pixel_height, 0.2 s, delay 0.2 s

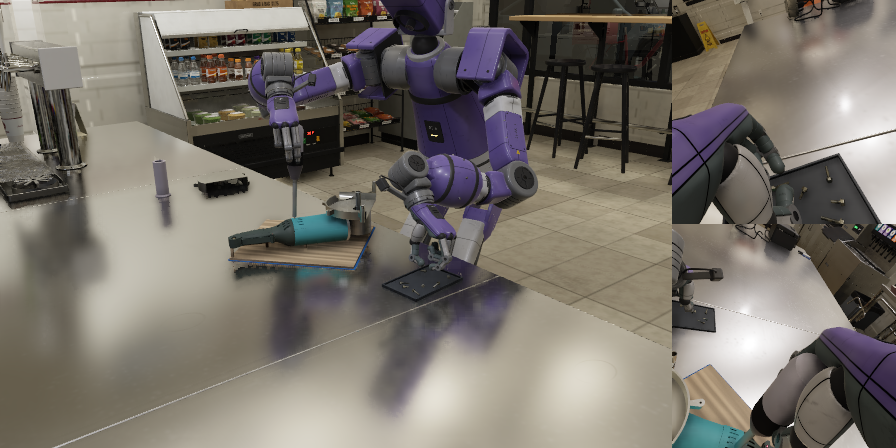R -108 344 1401, 5 100 -3, 9 -4 -100, 25, tips 7 26 123, 24 67 126, 6 65 123, -10 43 56. L 174 536 1173, -19 95 -25, -71 4 71, 5, tips 17 -32 106, 18 -62 108, 6 -43 74, -10 -40 66. Base. Camera 572, -1 34 94, 100 2 0

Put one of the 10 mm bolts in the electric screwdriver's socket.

R292155228500500499475t511530491i497480494m500489497r500501500 L425270035500500500499t500500500i500501499m500500500 B500500500
